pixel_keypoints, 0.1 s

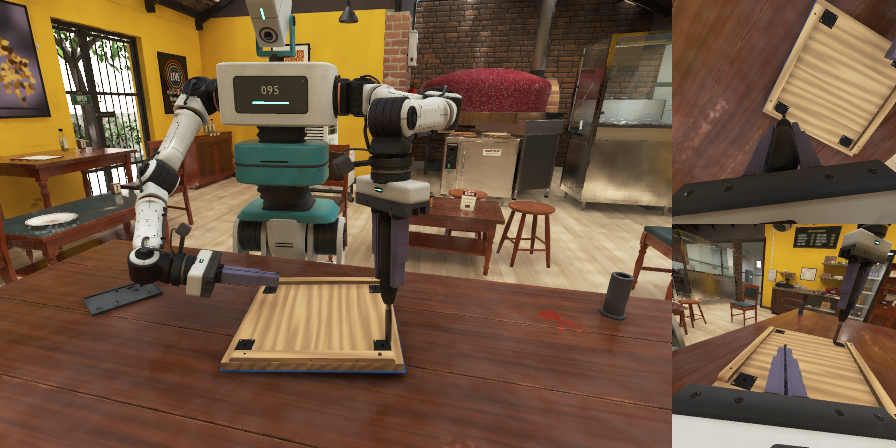R -136 121 799, 97 14 20, 15 31 -94, 2. L 91 88 632, 3 96 28, -55 -22 81, 30. Base. Camera 440, 1 -95 -31

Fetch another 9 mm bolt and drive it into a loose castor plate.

R380571501437578497437583504 L555472497547569484555576522 B500500500
